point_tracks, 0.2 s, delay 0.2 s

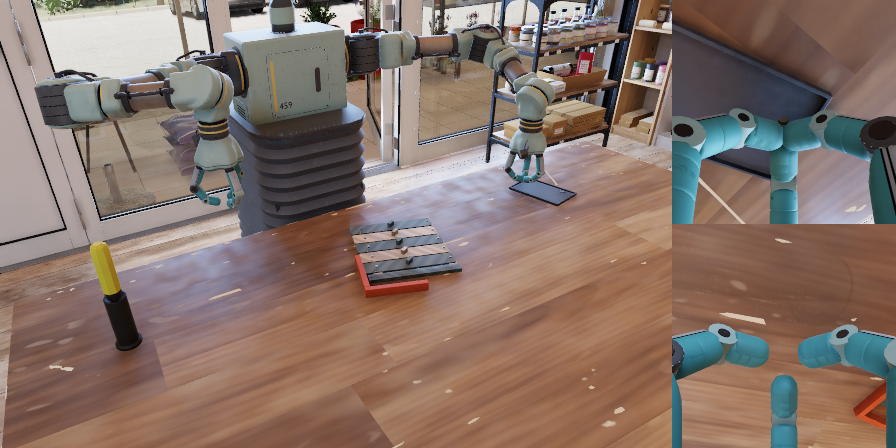R -227 -43 1069, 5 87 50, 99 -12 12, 22, tips 0 -19 133, 16 9 132, -16 9 132. L 523 -121 1438, 5 87 50, -100 8 -5, 0, tips 0 7 133, 7 -5 133, -7 -4 133. Base. Camera 654, -5 -87 -49
0: (216.7, 148.2, 1.009)
1: (215.8, 203.5, 1.067)
2: (236.2, 201.2, 1.072)
3: (0.000, -0.019, 0.133)
4: (0.016, 0.009, 0.132)
5: (-0.016, 0.009, 0.132)
10: (527.8, 139.0, 1.378)
11: (518.5, 179.9, 1.438)
12: (525.5, 179.4, 1.438)
13: (0.000, 0.007, 0.133)
14: (0.007, -0.005, 0.133)
15: (-0.007, -0.004, 0.133)
base: (0.000, 0.000, 0.000)

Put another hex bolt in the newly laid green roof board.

10: (525.9, 132.6, 1.363)
11: (516.5, 174.2, 1.422)
12: (523.7, 173.7, 1.423)
13: (0.000, 0.005, 0.132)
14: (0.005, -0.002, 0.131)
15: (-0.005, -0.003, 0.132)
